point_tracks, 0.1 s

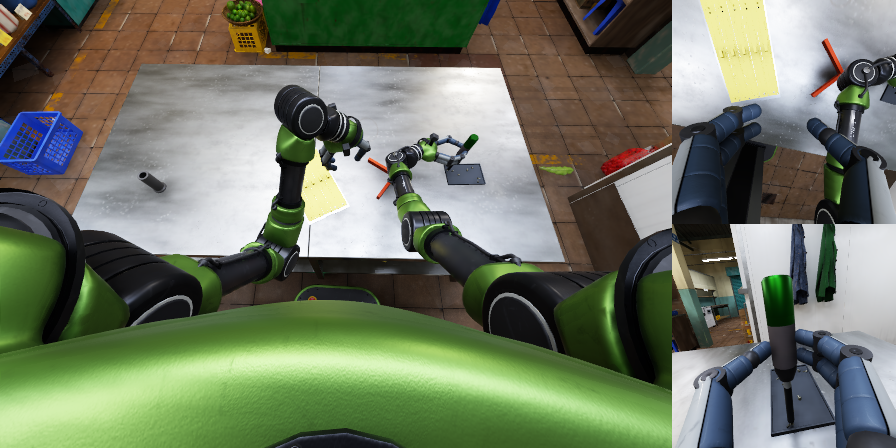R 446 -261 836, 99 7 -12, -10 93 -35, 23, tips 0 -21 144, 12 19 145, -12 19 146. L 25 -172 634, 8 19 98, 97 -23 -4, 50, tips 0 34 145, 12 -33 146, -12 -33 146. Base. Camera 1576, 0 -36 -93
0: (425.3, 148.8, 0.851)
1: (459.7, 144.7, 0.844)
2: (460.7, 154.7, 0.829)
3: (0.000, -0.021, 0.144)
4: (0.012, 0.019, 0.145)
5: (-0.012, 0.019, 0.146)
10: (341.7, 134.2, 0.516)
11: (356.8, 156.0, 0.632)
12: (331.5, 162.3, 0.635)
13: (0.000, 0.034, 0.145)
14: (0.012, -0.033, 0.146)
15: (-0.012, -0.033, 0.146)
base: (0.000, 0.000, 0.000)

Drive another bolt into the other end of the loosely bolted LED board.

0: (426.5, 146.5, 0.838)
1: (461.7, 144.0, 0.828)
2: (462.4, 150.7, 0.818)
3: (0.000, -0.004, 0.138)
4: (0.012, 0.005, 0.140)
5: (-0.012, 0.005, 0.140)
10: (341.6, 134.3, 0.516)
11: (356.8, 156.0, 0.632)
12: (331.5, 162.3, 0.635)
13: (0.000, 0.035, 0.145)
